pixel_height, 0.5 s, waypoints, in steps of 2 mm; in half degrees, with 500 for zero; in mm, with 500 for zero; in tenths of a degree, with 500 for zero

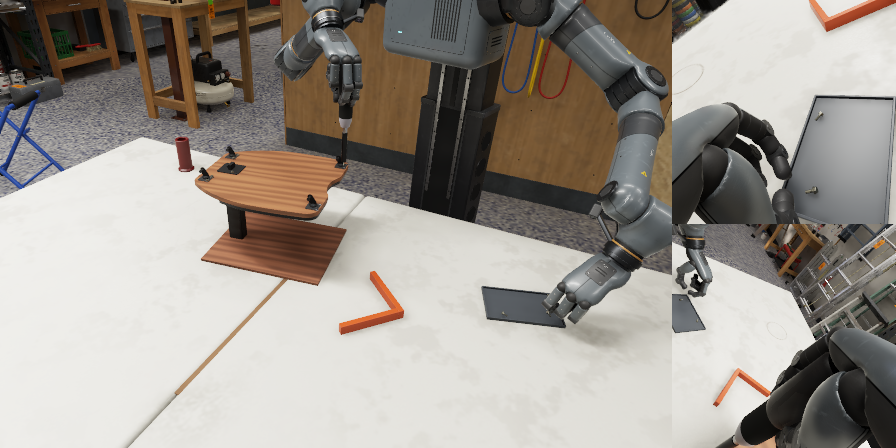R 25 302 960, 0 99 -12, 36 -11 -93, 13, tips 6 32 121, 25 64 124, 6 58 123, -14 43 57. L 446 612 674, -4 97 22, 83 -9 56, 0, tips 17 -34 107, 25 -58 109, 6 -44 75, -13 -41 67. Base. Camera 1406, 1 54 84, 100 -2 0

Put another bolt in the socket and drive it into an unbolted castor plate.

R344098551500500500487t510530488i499481493m500490495r500499500 L560308397500500500499t500500500i500501500m500500499r500500500 B500500500
